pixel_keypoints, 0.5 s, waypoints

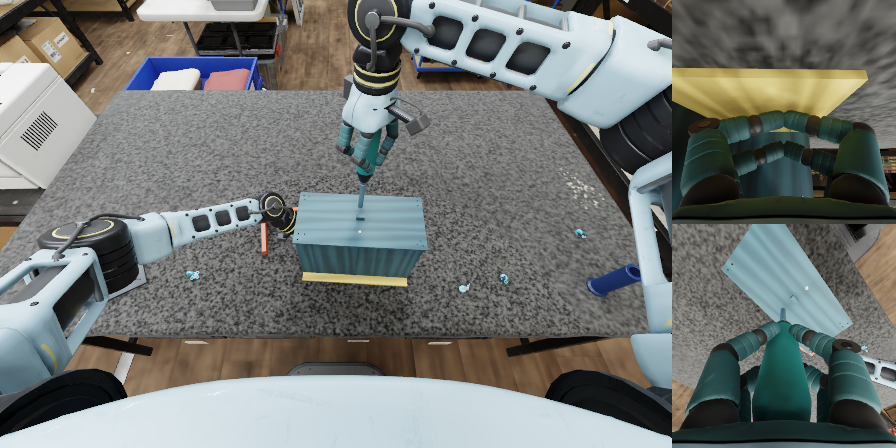R 52 -118 473, 0 53 85, -72 59 -37, 8, tips 22 -11 129, 19 13 129, -19 6 128, -19 -8 128. L -12 59 743, 66 43 61, 6 -85 53, 0, tips 19 5 106, 19 -6 106, -19 -6 108, -19 6 108. Base. Head 0 58. Camera 1435, 0 -53 -85

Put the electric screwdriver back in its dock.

R583234351566354383558363387t497521488i500467478m500473480r500528480 L445496479480520481479530481t500499500i500503499m500505497r500495497 B500500500
